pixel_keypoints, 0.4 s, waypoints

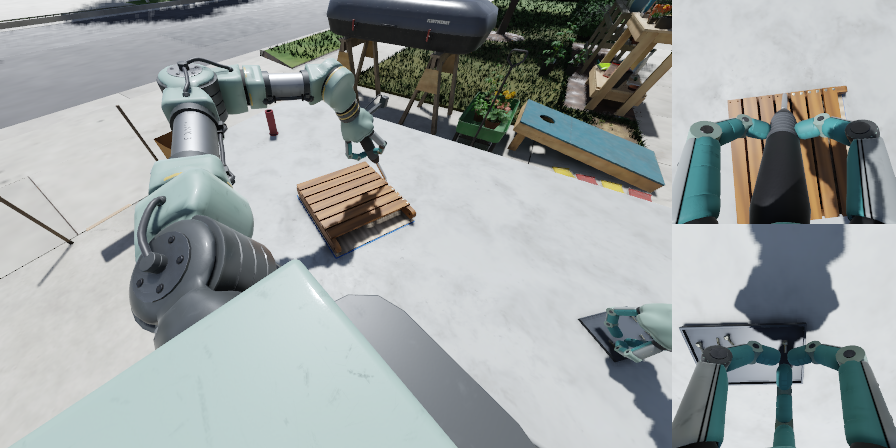R 648 268 511, 0 64 77, -94 -26 22, 11, tips 0 -13 133, 11 7 132, -11 7 133. L 107 -222 688, 48 38 79, 71 35 -61, 27, tips 0 21 132, 19 -13 133, -18 -10 132. Base. Head 50 50. Camera 1351, 0 -63 -77

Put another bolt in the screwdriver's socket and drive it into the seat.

R844644495790672496773664496t500500500i500500500m500500500 L518347499538392505530389492t500485488i480517483m517510488 B500500500 E499500
